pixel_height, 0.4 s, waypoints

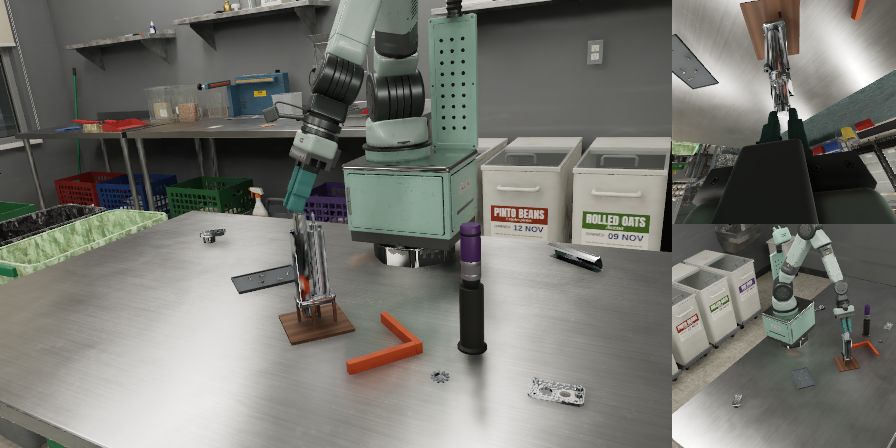R -94 240 924, -42 90 -15, 34 0 -94, 15. Camera 480, -3 29 96, 100 9 0

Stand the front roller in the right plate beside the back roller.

R294206232500500500490
